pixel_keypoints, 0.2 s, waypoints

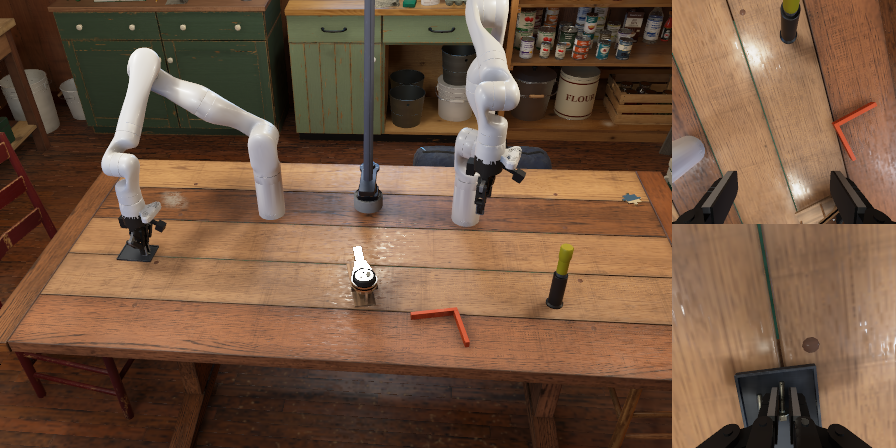R -612 74 2040, 4 79 61, -26 59 -76, 9. L 400 -62 1728, 4 80 60, -39 56 -73, 81. Camera 2060, -4 -80 -60

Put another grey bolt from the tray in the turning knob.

R299490497311530499305541495 L650408501641479500650450500
